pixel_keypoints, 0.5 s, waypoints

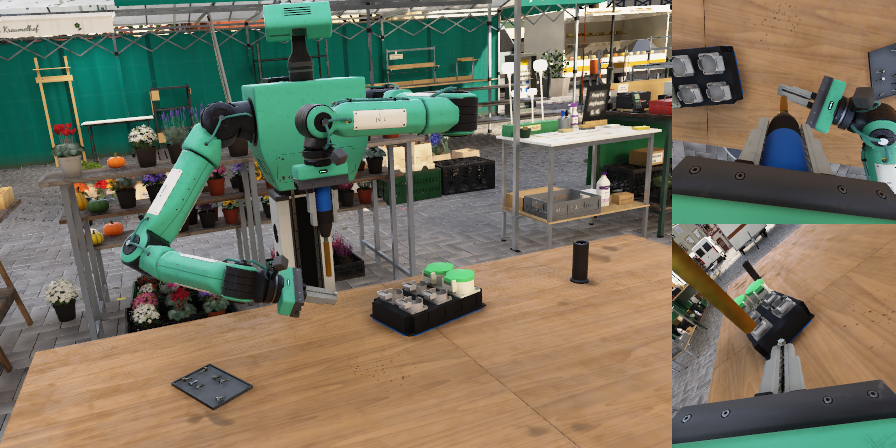R -11 166 1269, 94 19 28, 12 60 -79, 3. L -26 -12 1221, 8 96 26, -94 16 -29, 36. Base. Camera 600, -7 -96 -27

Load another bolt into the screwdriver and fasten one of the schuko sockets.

R436595498487592494490596496 L482408499483490504491488496 B500500500
